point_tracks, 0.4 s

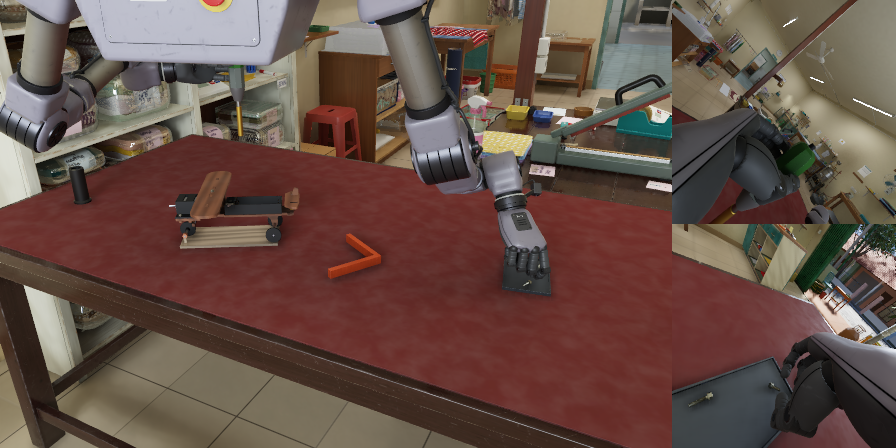R 393 105 1184, 1 90 43, 27 41 -87, 10, tips 15 29 109, 22 64 109, 5 44 74, -11 40 66, -27 37 59. L -233 -371 1293, 91 19 -36, -41 45 -79, 27, tips 16 -25 124, 22 -67 126, 5 -67 125, -12 -66 122, -31 -61 109. Base. Camera 1391, -1 -90 -43
0: (531.8, 221.4, 1.132)
1: (519.7, 270.1, 1.197)
2: (527.8, 277.1, 1.171)
3: (0.015, 0.029, 0.109)
4: (0.022, 0.064, 0.109)
5: (0.005, 0.044, 0.074)
6: (-0.011, 0.040, 0.066)
7: (-0.027, 0.037, 0.059)
10: (189.4, 55.8, 1.337)
11: (226.9, 62.4, 1.274)
12: (238.4, 57.8, 1.312)
13: (0.016, -0.025, 0.124)
14: (0.022, -0.067, 0.126)
15: (0.005, -0.067, 0.125)
16: (-0.012, -0.066, 0.122)
17: (-0.031, -0.061, 0.109)
base: (0.000, 0.000, 0.000)

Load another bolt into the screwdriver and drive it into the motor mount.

0: (531.4, 232.8, 1.136)
1: (520.8, 281.9, 1.196)
2: (526.0, 286.8, 1.179)
3: (0.017, 0.038, 0.106)
4: (0.022, 0.056, 0.106)
5: (0.005, 0.044, 0.069)
6: (-0.011, 0.040, 0.061)
7: (-0.027, 0.037, 0.056)
10: (230.3, 55.0, 1.336)
11: (261.4, 65.4, 1.261)
12: (271.6, 61.5, 1.281)
13: (0.020, -0.057, 0.112)
14: (0.021, -0.048, 0.119)
15: (0.005, -0.057, 0.122)
16: (-0.015, -0.063, 0.121)
